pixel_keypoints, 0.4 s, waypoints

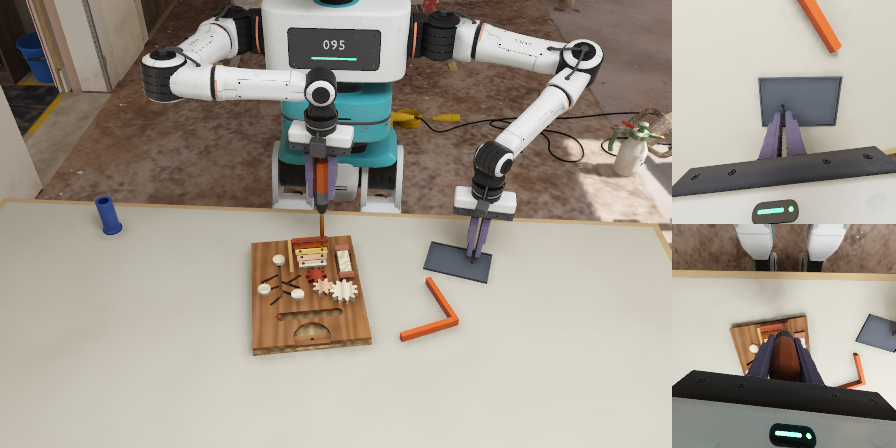R -32 -71 1299, -1 75 66, 98 13 -13, 33. L 324 61 1369, 0 75 66, -98 -13 14, 7. Base. Camera 975, 0 -75 -66

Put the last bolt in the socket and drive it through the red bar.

R484383499475449499495452500 L643482501628539501643541502
